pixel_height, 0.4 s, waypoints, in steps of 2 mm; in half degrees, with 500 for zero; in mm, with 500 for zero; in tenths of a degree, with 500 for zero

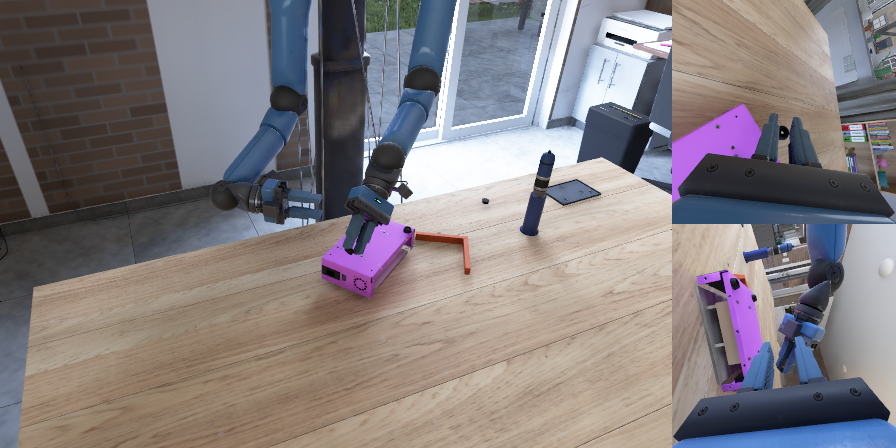R -44 641 1008, 98 0 -22, 0 -100 0, 32. L 42 658 879, -36 54 -76, -77 -63 -9, 19. Base. Camera 1547, 0 56 83, 100 0 0

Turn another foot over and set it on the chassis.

R313205453 L367246438498520445482 B500500500
